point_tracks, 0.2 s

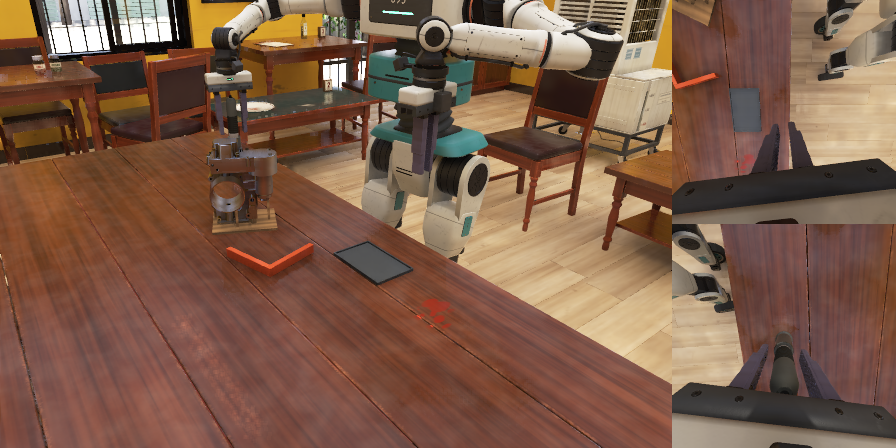R -311 -288 1564, 1 90 43, -93 17 -34, 58. L 179 -120 1071, 0 90 45, 72 -31 62, 17. Base. Camera 553, 1 -90 -44
0: (228.5, 87.8, 1.512)
1: (245.0, 126.7, 1.577)
2: (219.3, 129.4, 1.550)
10: (426.0, 107.7, 1.018)
11: (426.7, 163.1, 1.083)
12: (415.6, 167.4, 1.059)
base: (0.000, 0.000, 0.000)

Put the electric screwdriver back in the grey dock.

0: (227.8, 80.9, 1.504)
1: (244.4, 120.2, 1.570)
2: (218.6, 122.8, 1.543)
10: (426.3, 107.8, 1.018)
11: (426.9, 163.2, 1.083)
12: (415.8, 167.4, 1.060)
